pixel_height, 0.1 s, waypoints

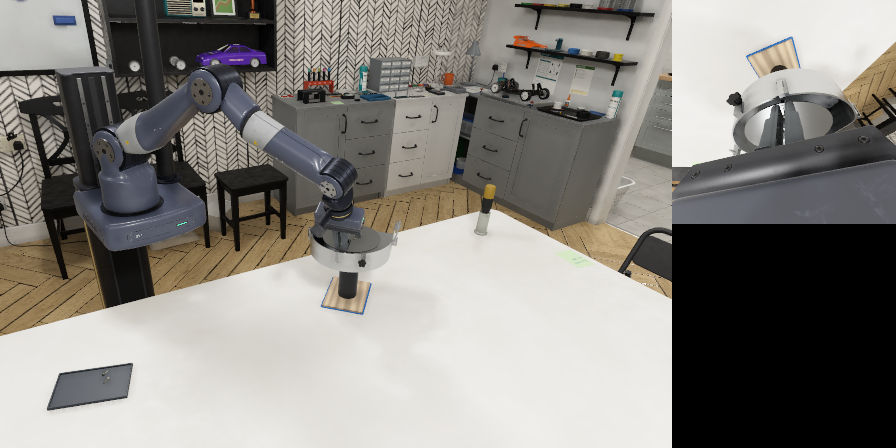R 42 565 977, 9 93 36, -96 -1 28, 6. Base. Camera 776, 2 46 89, 100 -5 0

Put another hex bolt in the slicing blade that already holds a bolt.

R340244208500500500494 B500500500
